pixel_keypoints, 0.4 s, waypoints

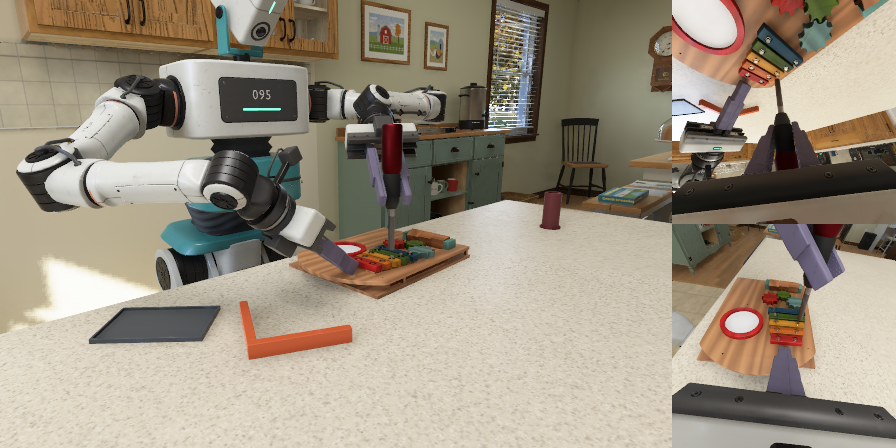R 20 69 716, 61 49 63, 64 17 -75, 0. L 96 -47 704, 9 76 -64, 100 -4 8, 29. Base. Camera 283, -2 -97 -25

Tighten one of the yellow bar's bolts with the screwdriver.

R464511501506560504516565499 L545385499562456498551456502 B500500500
